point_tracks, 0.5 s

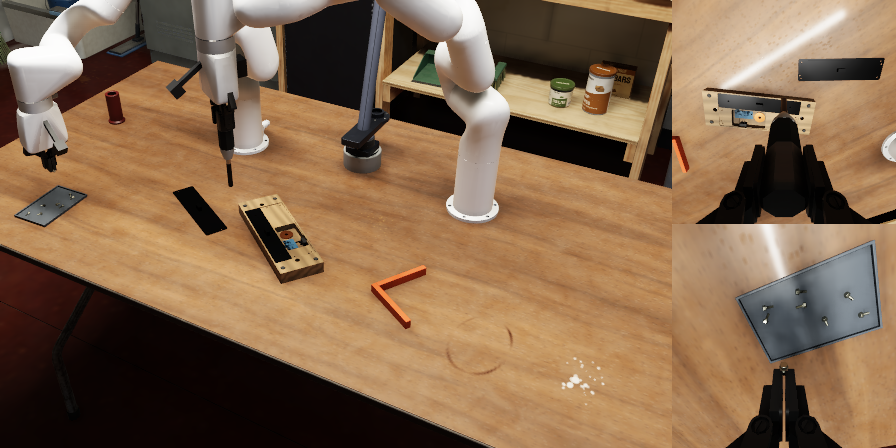R -693 -153 1835, -3 79 62, -74 39 -54, 2. L -234 -224 1569, 0 81 59, -51 -51 70, 30. Camera 1049, 0 -81 -58
0: (37.7, 116.2, 1.761)
1: (52.2, 158.1, 1.841)
2: (43.7, 161.2, 1.829)
10: (216.6, 60.2, 1.498)
11: (217.2, 109.5, 1.587)
12: (226.9, 119.4, 1.552)

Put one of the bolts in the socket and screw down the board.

0: (59.1, 105.2, 1.726)
1: (77.2, 150.6, 1.796)
2: (69.5, 153.8, 1.785)
10: (229.3, 59.5, 1.454)
11: (225.1, 107.6, 1.543)
12: (225.0, 113.5, 1.529)
